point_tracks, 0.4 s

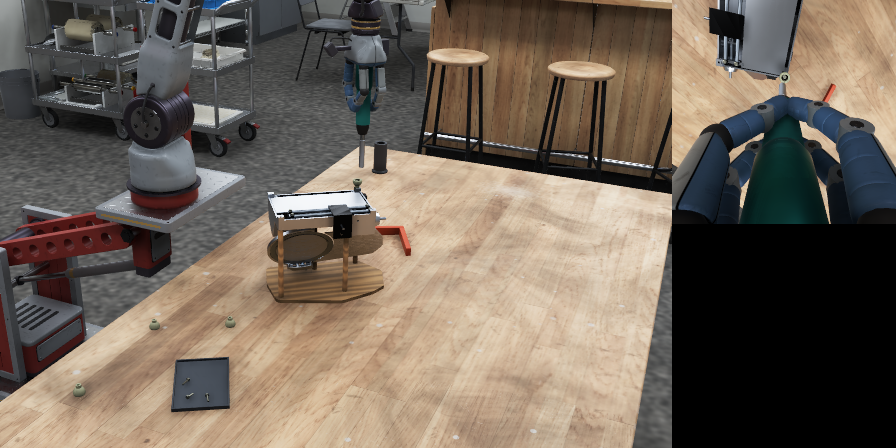R 57 -251 1698, -2 92 40, -43 -37 82, 0, tips 20 -2 145, 18 8 146, -18 6 146, -18 -8 145. Base. Camera 825, 2 -92 -40
0: (364.1, 46.7, 1.650)
1: (364.5, 105.1, 1.689)
2: (360.1, 102.8, 1.706)
3: (0.020, -0.002, 0.145)
4: (0.018, 0.008, 0.146)
5: (-0.018, 0.006, 0.146)
6: (-0.018, -0.008, 0.145)
base: (0.000, 0.000, 0.000)

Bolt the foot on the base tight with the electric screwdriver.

0: (360.5, 55.9, 1.658)
1: (360.9, 113.8, 1.697)
2: (356.6, 111.4, 1.714)
3: (0.018, 0.019, 0.131)
4: (0.018, -0.025, 0.125)
5: (-0.018, -0.027, 0.123)
6: (-0.018, 0.025, 0.124)
